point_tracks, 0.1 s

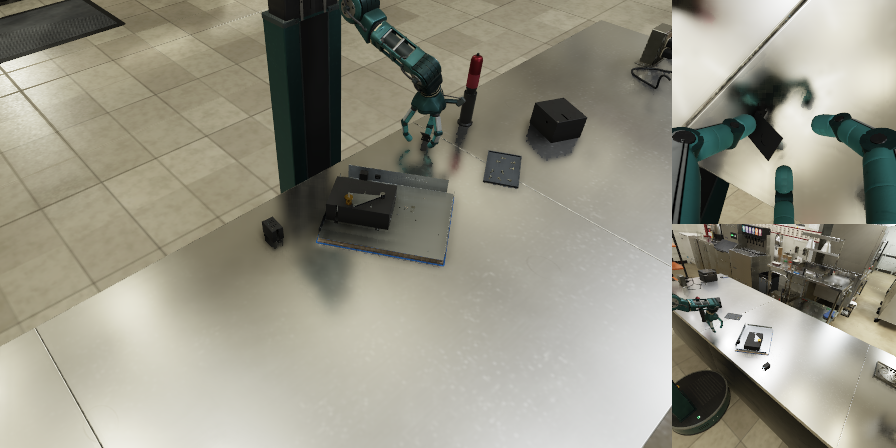R 260 -259 1567, -5 78 63, -51 52 -69, 60, tips 0 -39 153, 33 19 153, -33 19 153. Base. Camera 932, 0 -72 -69
0: (428.3, 99.0, 1.492)
1: (427.2, 130.9, 1.595)
2: (416.5, 141.8, 1.540)
3: (0.000, -0.039, 0.153)
4: (0.033, 0.019, 0.153)
5: (-0.033, 0.019, 0.153)
base: (0.000, 0.000, 0.000)

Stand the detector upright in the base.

0: (428.4, 99.3, 1.495)
1: (427.3, 131.0, 1.598)
2: (416.6, 142.0, 1.543)
